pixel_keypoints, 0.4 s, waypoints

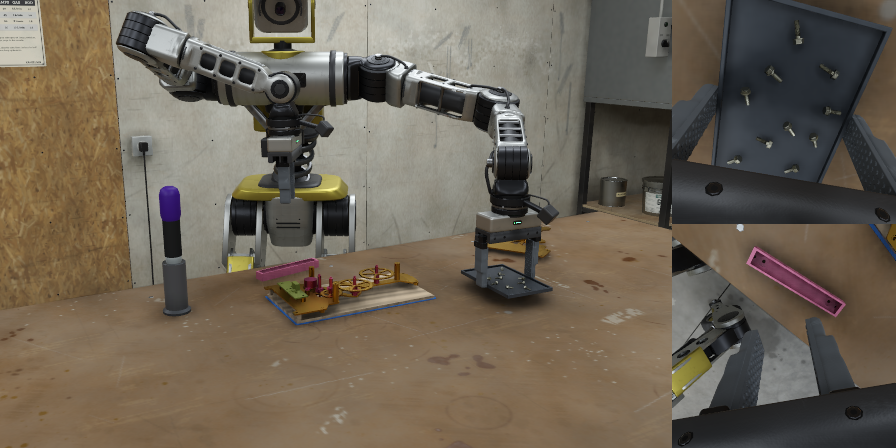R -96 -58 1377, 3 97 26, -12 26 -96, 34. L 312 95 1276, 1 97 25, -92 11 -38, 96. Base. Camera 450, -1 -97 -25

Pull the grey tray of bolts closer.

R448365500453451500448460500 L674400481645503482694493480 B500500500
